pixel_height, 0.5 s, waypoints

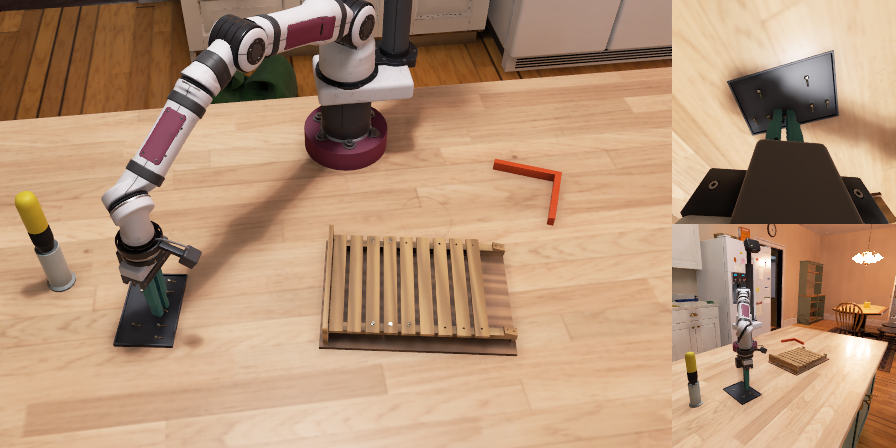R -290 968 707, 0 100 0, 37 0 93, 6. Camera 995, 0 74 68, 100 0 0

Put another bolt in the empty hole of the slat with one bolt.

R161303027500535500506
